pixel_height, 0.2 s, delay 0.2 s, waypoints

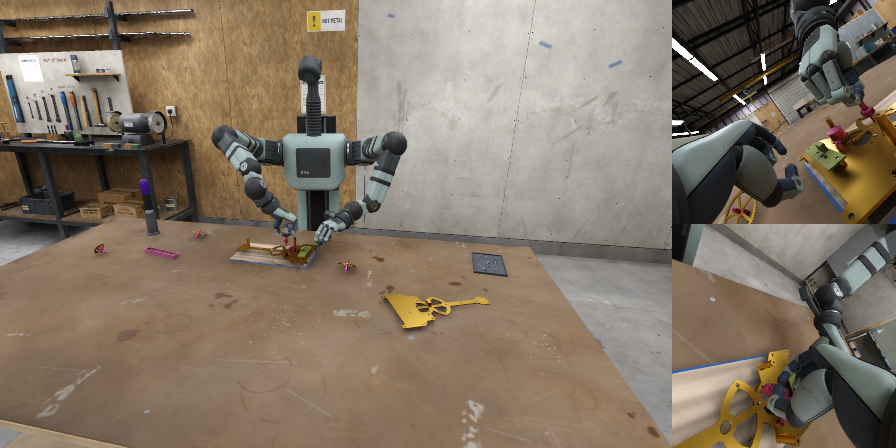R -168 464 1149, -2 100 -4, 96 3 29, 0, tips 15 30 91, 16 45 92, 6 37 56, -9 35 50. L -63 474 1107, -50 75 -43, 26 60 76, 8, tips 15 -25 91, 15 -54 92, 5 -36 62, -8 -34 55. Base. Camera 526, 0 34 94, 100 0 0

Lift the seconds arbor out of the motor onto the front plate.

R280234061503500501501t500503498i500497498m500500500r500500500 L316243053500500500501t500502500i501501500m500500500r500500500 B500501500
